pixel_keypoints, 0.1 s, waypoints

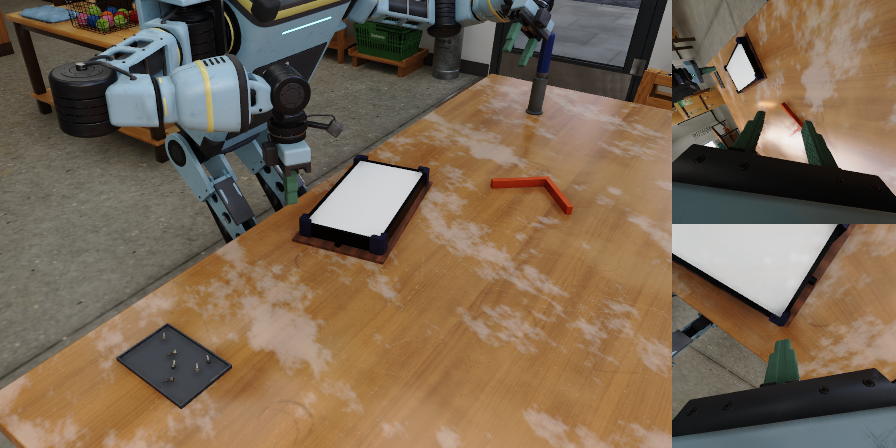R -84 -51 1081, 0 84 54, 36 51 -79, 0. L 434 -409 1400, -42 90 -10, 75 41 53, 52. Base. Camera 645, 0 -84 -55

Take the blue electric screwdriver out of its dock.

R451371501453454503457463499 L701170504693248511672228516 B500500500
